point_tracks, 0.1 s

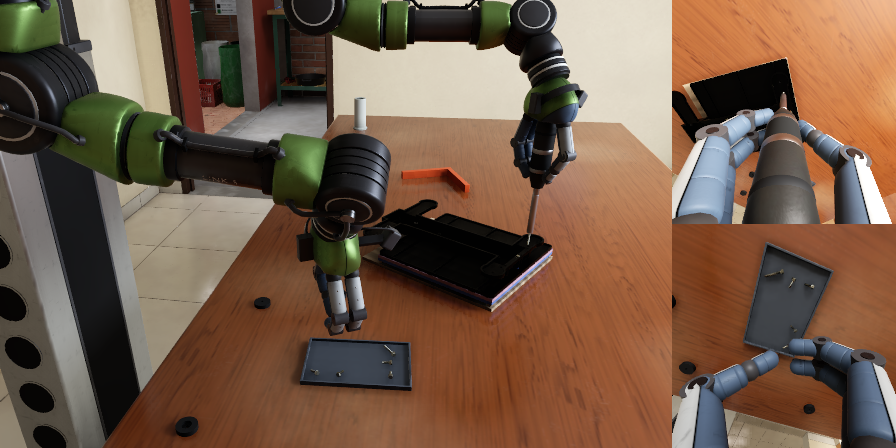R -1 129 740, 2 91 42, 33 39 -86, 10, tips 0 -14 130, 12 13 131, -12 13 131. L 340 -89 935, -2 91 42, 48 37 -79, 20, tips 0 19 145, 12 -19 145, -12 -16 145. Base. Camera 511, -2 -91 -42
0: (332.8, 239.1, 0.690)
1: (331.0, 314.1, 0.753)
2: (338.3, 326.4, 0.727)
3: (0.000, -0.014, 0.130)
4: (0.012, 0.013, 0.131)
5: (-0.012, 0.013, 0.131)
10: (550.8, 98.1, 0.885)
11: (547.5, 173.6, 0.919)
12: (529.2, 166.6, 0.951)
13: (0.000, 0.019, 0.145)
14: (0.012, -0.019, 0.145)
15: (-0.012, -0.016, 0.145)
base: (0.000, 0.000, 0.000)

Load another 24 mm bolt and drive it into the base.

0: (332.7, 238.9, 0.689)
1: (330.8, 313.9, 0.753)
2: (338.1, 326.1, 0.727)
10: (551.3, 98.8, 0.886)
11: (544.6, 172.8, 0.926)
12: (533.1, 168.4, 0.945)
13: (0.000, -0.013, 0.129)
14: (0.012, 0.007, 0.133)
15: (-0.012, 0.007, 0.134)
